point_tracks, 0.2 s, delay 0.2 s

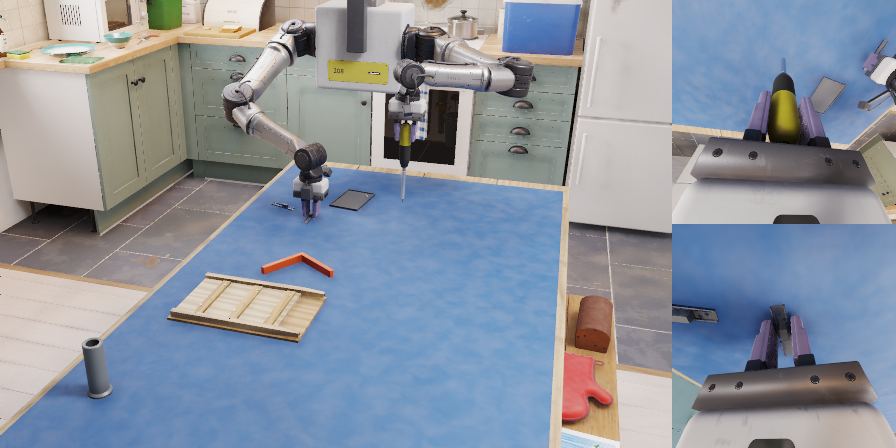R -74 -38 2190, 0 91 42, 95 12 -27, 20. L 195 -247 2040, -2 93 37, -96 -11 24, 32. Base. Camera 877, 0 -91 -41
0: (309.7, 173.0, 2.140)
1: (304.1, 209.6, 2.195)
2: (316.5, 211.1, 2.185)
10: (407.0, 92.3, 1.996)
11: (395.5, 134.1, 2.046)
12: (413.7, 135.7, 2.034)
base: (0.000, 0.000, 0.000)

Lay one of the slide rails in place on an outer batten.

0: (310.0, 173.0, 2.140)
1: (307.2, 210.0, 2.193)
2: (314.1, 210.8, 2.187)
10: (407.0, 92.0, 1.995)
11: (401.1, 134.3, 2.042)
12: (408.1, 134.9, 2.037)
